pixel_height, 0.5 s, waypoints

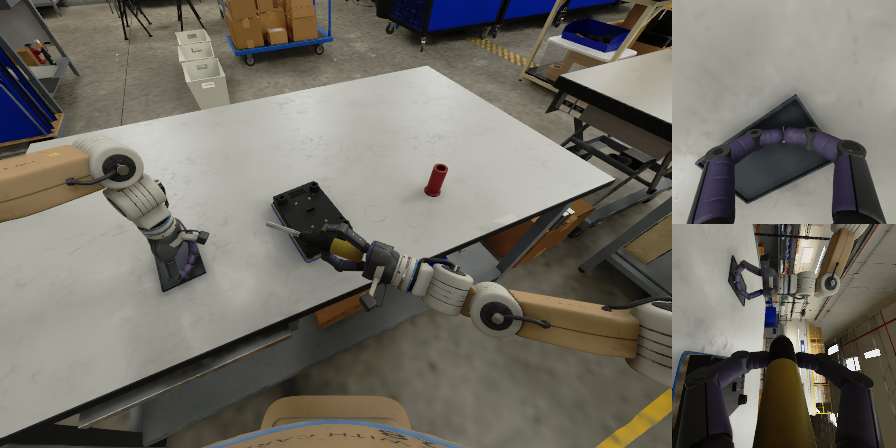R -32 408 301, -92 -4 40, 3 -100 -1, 22, tips 0 -21 129, 0 18 131. L -344 565 335, 0 100 0, -2 0 -100, 0, tips 0 7 129, 0 -7 129. Base. Head 0 50. Camera 566, 0 77 64, 100 0 0

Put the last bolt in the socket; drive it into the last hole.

R318239158500500500485t500519487i500471481 L190267000500500500506t500504500i500497500 B500500500
